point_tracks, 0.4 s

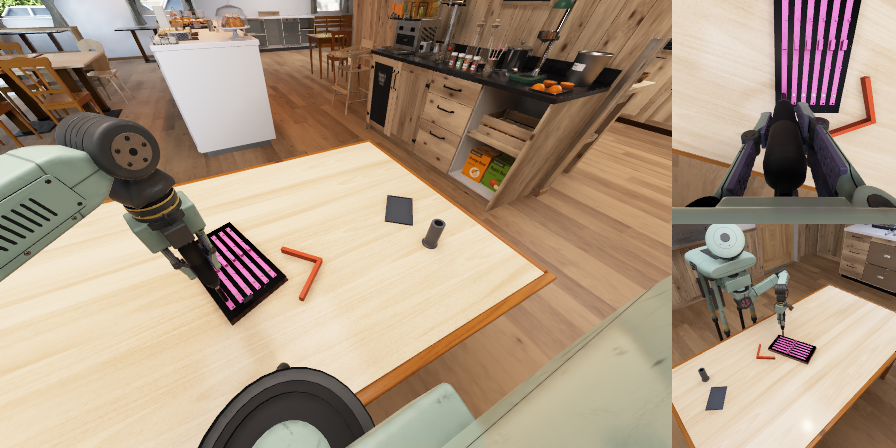R -269 79 443, -1 70 71, 68 -52 52, 31. Base. Head -26 45. Camera 551, 0 -71 -71
0: (166.9, 220.1, 0.357)
1: (186.0, 271.3, 0.430)
2: (211.4, 255.5, 0.456)
base: (0.000, 0.000, 0.000)
head: (-0.456, 0.787)

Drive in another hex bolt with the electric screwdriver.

0: (166.9, 219.9, 0.358)
1: (193.8, 266.1, 0.438)
2: (204.1, 259.8, 0.449)
